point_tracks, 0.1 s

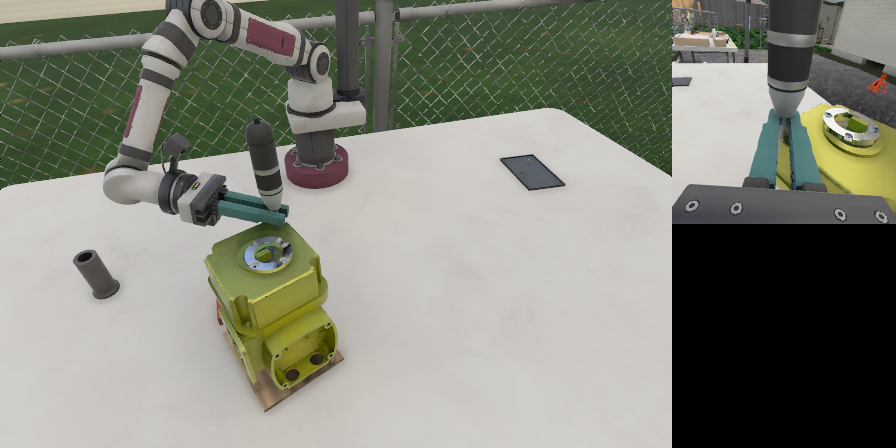R -86 -14 564, 97 21 -7, -19 64 -75, 10. Camera 561, -4 -76 -65
0: (201.5, 196.9, 0.572)
1: (280.6, 207.5, 0.575)
2: (274.5, 219.7, 0.553)

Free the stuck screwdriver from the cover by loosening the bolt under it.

0: (200.9, 197.7, 0.572)
1: (281.5, 204.8, 0.579)
2: (272.6, 223.3, 0.547)
